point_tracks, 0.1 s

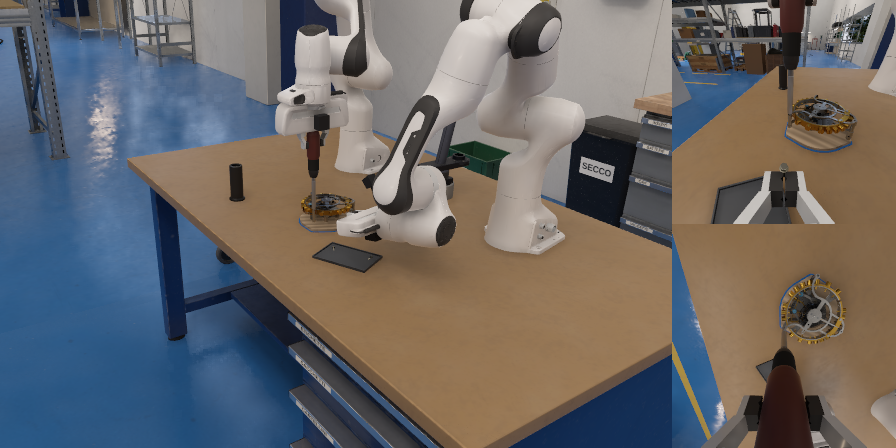R -59 -209 1628, -1 91 41, 83 -22 51, 35. L 46 -22 1570, -69 -13 72, 72 -26 64, 2. Camera 713, 2 -92 -40
0: (312.0, 95.2, 1.579)
1: (303.0, 143.3, 1.614)
2: (321.2, 140.0, 1.642)
10: (389.7, 220.5, 1.484)
11: (356.6, 213.1, 1.577)
12: (350.5, 215.4, 1.563)

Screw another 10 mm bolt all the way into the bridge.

0: (312.1, 96.2, 1.581)
1: (304.6, 143.9, 1.618)
2: (319.6, 141.3, 1.641)
10: (389.7, 220.5, 1.484)
11: (356.4, 213.2, 1.577)
12: (350.7, 215.3, 1.564)
